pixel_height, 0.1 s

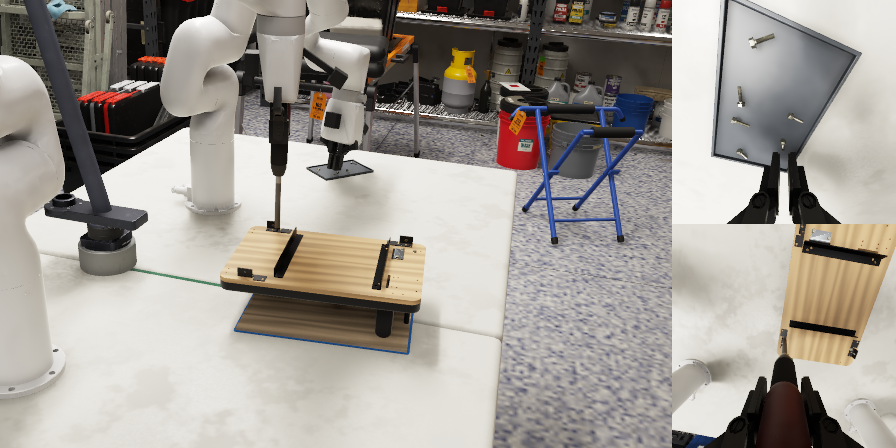R -75 323 1121, 1 100 1, 0 1 -100, 34. L 29 566 1678, -13 98 -17, 80 0 -60, 8. Camera 610, 2 40 91, 100 -5 0

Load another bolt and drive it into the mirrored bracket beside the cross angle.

R279126284500500500466 L334163034500498500501
